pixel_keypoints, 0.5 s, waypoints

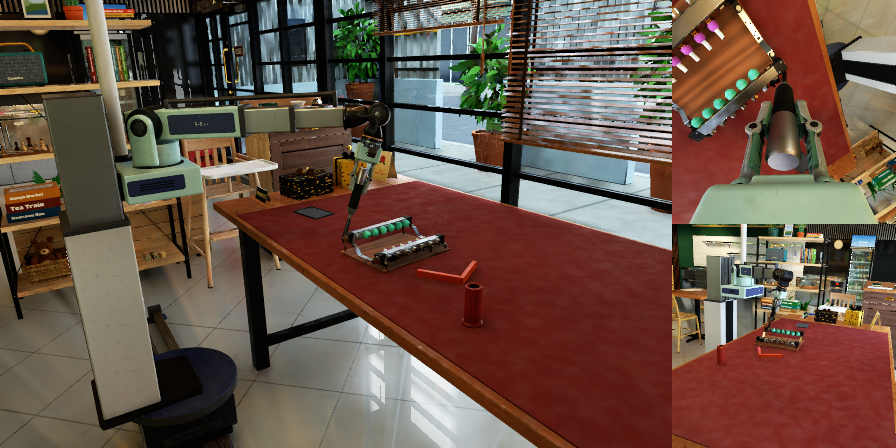R 69 -114 1581, -26 94 20, -96 -24 -14, 29. Base. Camera 593, -4 -95 -31

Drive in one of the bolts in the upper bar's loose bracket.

R528385496522443496516441499
